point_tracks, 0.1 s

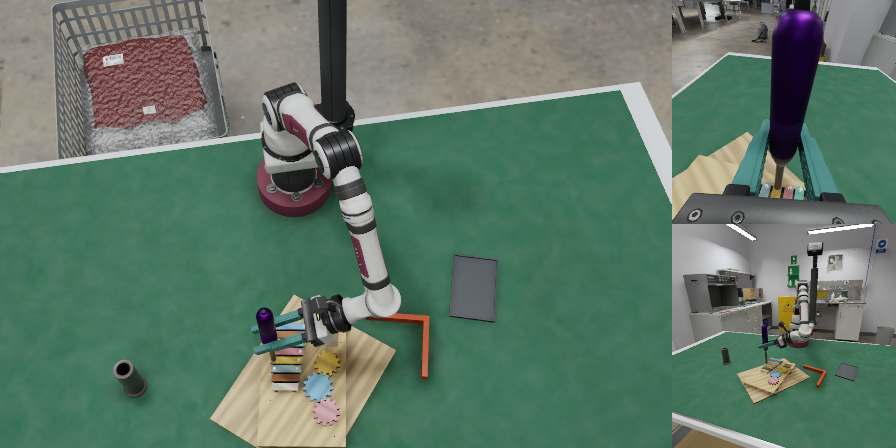R -142 215 1436, -92 32 23, -17 -85 50, 30. Camera 1504, -1 -50 -87
0: (317.6, 319.6, 1.409)
1: (260.3, 351.0, 1.424)
2: (257.0, 325.9, 1.449)

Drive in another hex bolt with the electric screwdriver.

0: (317.5, 319.7, 1.410)
1: (259.4, 343.5, 1.432)
2: (258.1, 333.5, 1.442)
